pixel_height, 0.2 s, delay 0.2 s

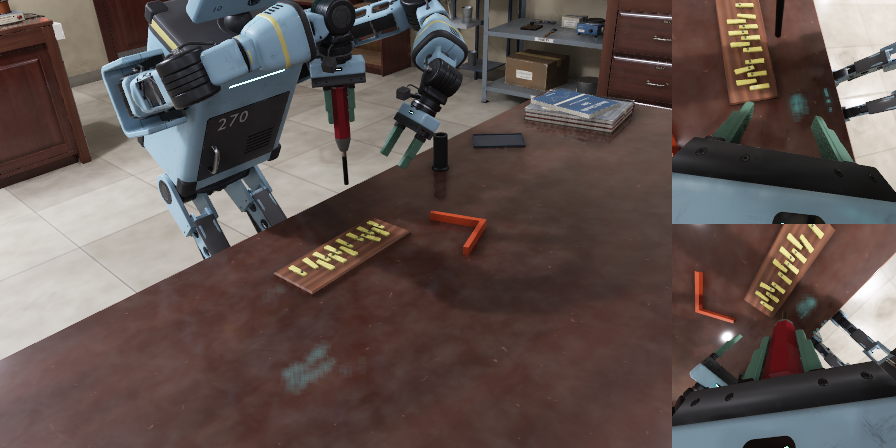R -26 445 1283, 0 100 -1, -100 0 -7, 33. L 90 586 1372, -57 79 -24, -39 1 92, 81. Base. Camera 731, -4 48 88, 100 8 0

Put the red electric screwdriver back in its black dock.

R316115286501528500467 L398140144504528486494
